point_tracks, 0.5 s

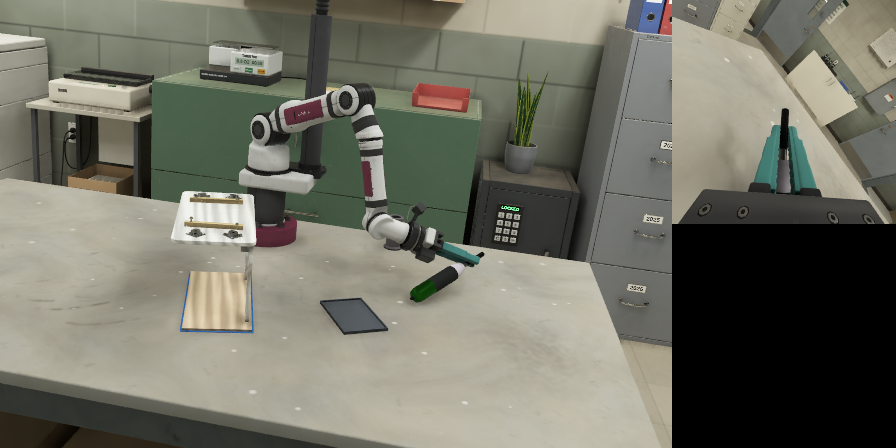R 316 86 1713, 91 36 22, 34 -34 -88, 11. Camera 669, 9 -94 -32
0: (425.3, 241.8, 1.687)
1: (467.4, 261.9, 1.727)
2: (474.1, 258.0, 1.700)

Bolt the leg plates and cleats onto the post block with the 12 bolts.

0: (429.7, 241.8, 1.676)
1: (467.4, 264.3, 1.726)
2: (472.7, 263.5, 1.708)
